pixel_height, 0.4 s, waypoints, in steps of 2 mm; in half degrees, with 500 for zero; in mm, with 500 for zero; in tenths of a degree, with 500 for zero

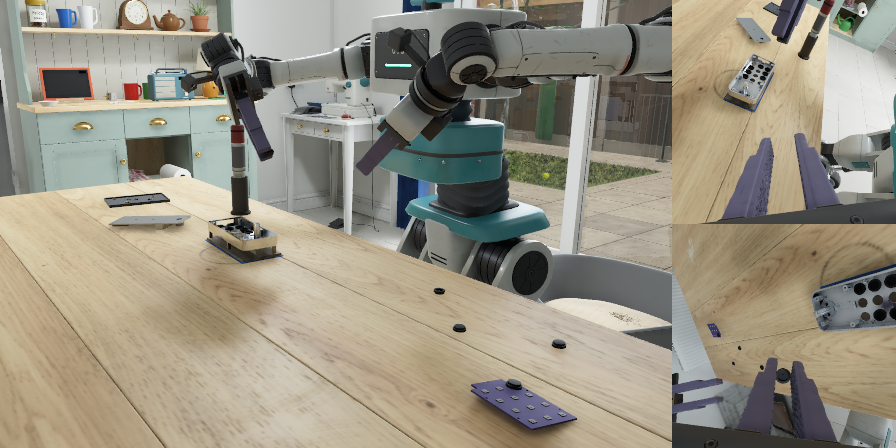R -134 162 1146, 40 68 -61, 0 67 75, 16. L 56 154 978, -43 62 66, 53 -41 74, 26. Base. Camera 1112, 0 26 97, 100 0 0

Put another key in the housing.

R254187439540490531495 L415215439453499469500 B500500500
